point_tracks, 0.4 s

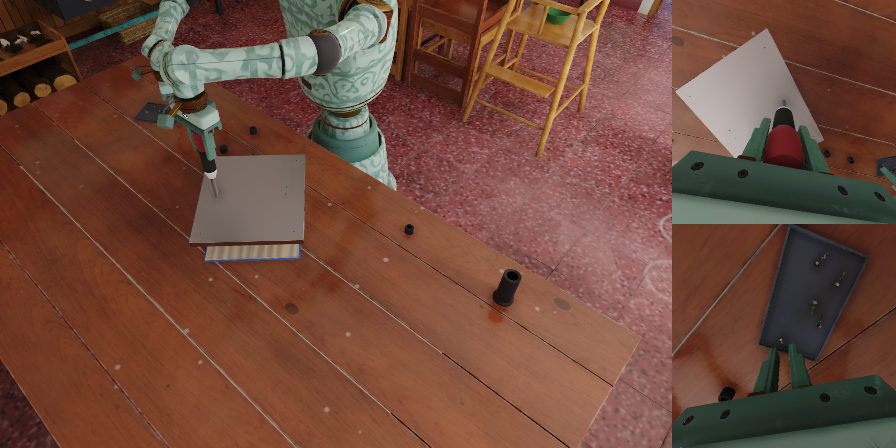R -522 -371 1606, 1 67 74, -30 -70 64, 15. L -303 -171 1137, 1 67 74, -76 -48 44, 37. Base. Camera 972, -1 -67 -74
0: (164.8, 75.8, 1.517)
1: (174.9, 111.8, 1.594)
2: (173.9, 105.9, 1.617)
10: (192.0, 104.4, 1.048)
11: (195.5, 143.7, 1.150)
12: (211.5, 154.0, 1.124)
base: (0.000, 0.000, 0.000)

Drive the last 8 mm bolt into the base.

0: (164.7, 75.9, 1.517)
1: (174.9, 111.8, 1.594)
2: (173.9, 105.9, 1.617)
10: (192.3, 106.0, 1.050)
11: (200.8, 148.3, 1.144)
12: (206.4, 151.9, 1.135)
